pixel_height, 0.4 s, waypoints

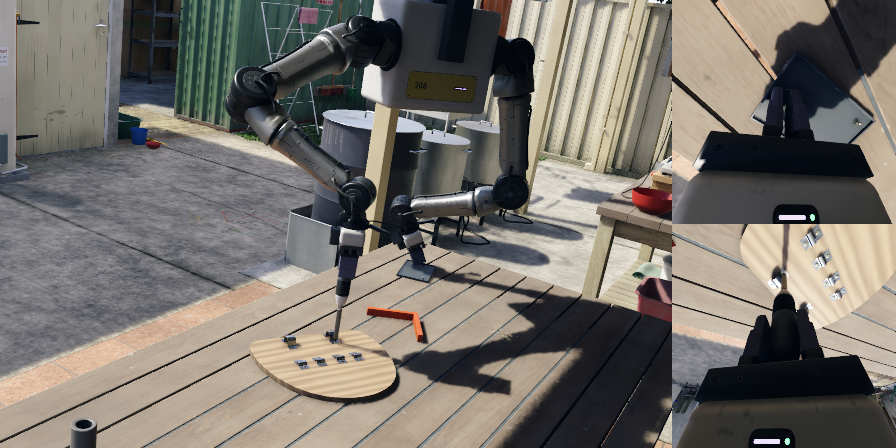R 105 604 1585, 0 100 0, 0 0 -100, 31. L 362 777 2200, 45 89 7, 17 0 -99, 7. Base. Camera 801, 4 30 95, 99 -13 0

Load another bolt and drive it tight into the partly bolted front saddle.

R346268197500500500469 L417259022500500500495 B500500500
